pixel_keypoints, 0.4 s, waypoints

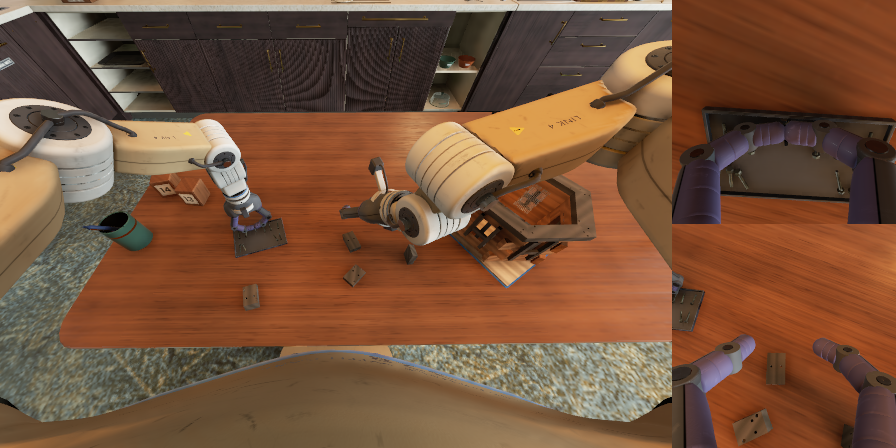R 57 -45 508, -27 -13 95, 92 -32 22, 48, tips 0 -33 146, 0 32 146. L -249 15 686, -2 57 82, 91 -33 25, 0, tips 0 8 129, 0 -6 130. Base. Head 0 55. Camera 574, 0 -57 -82

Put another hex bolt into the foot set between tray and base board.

R549474500509477498538462501t500500500i500501500 L404463483t500496498i500507496 E500500
